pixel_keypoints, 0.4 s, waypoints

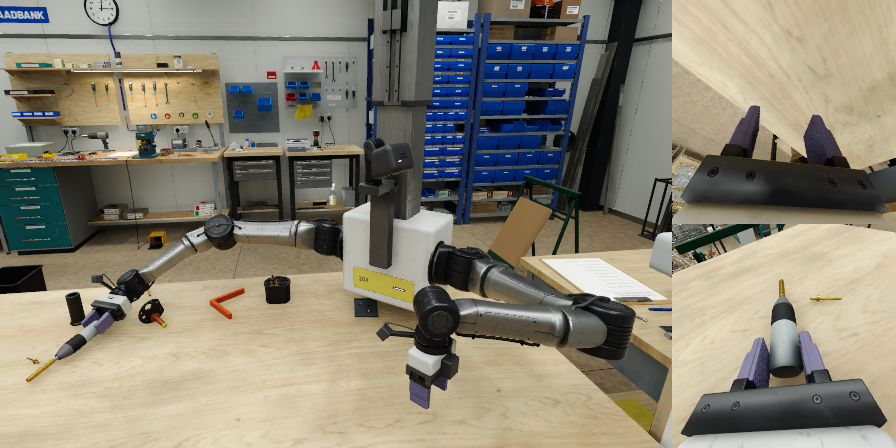R -713 300 1148, -27 59 -76, -96 -9 27, 37. L 182 323 761, 1 95 31, 69 -23 68, 56. Base. Camera 689, -1 -95 -32

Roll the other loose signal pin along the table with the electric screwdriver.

R290596497265640500259639491 L596666500 B500500500
